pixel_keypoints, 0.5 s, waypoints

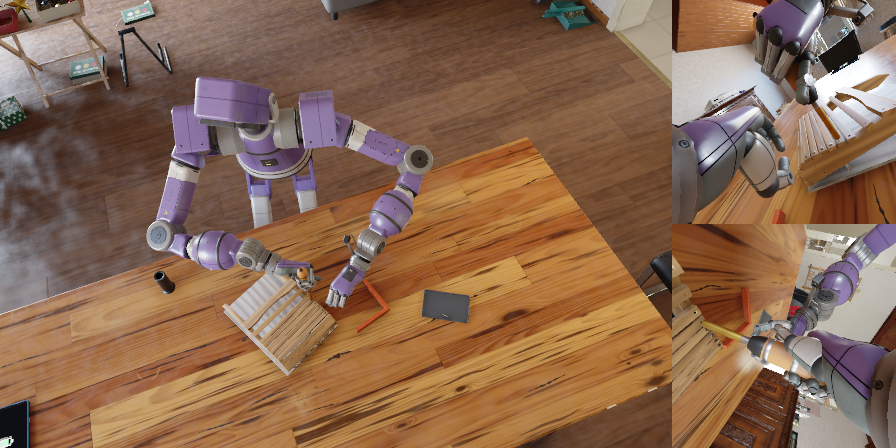R -68 211 1571, 48 87 -14, 86 -44 25, 0, tips 66 96 78, 21 31 75, 5 28 62, -11 27 53. L 0 245 1660, -20 80 57, 55 -40 74, 3, tips 17 -34 106, 19 -60 108, 6 -44 74, -10 -40 66. Base. Camera 2397, -7 -53 -84

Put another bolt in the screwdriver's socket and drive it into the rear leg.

R458554503473609503480605503t498500502i500501496m501502497r500502498 L507573500t500500500i500500500m500500500r500500499 B500500500
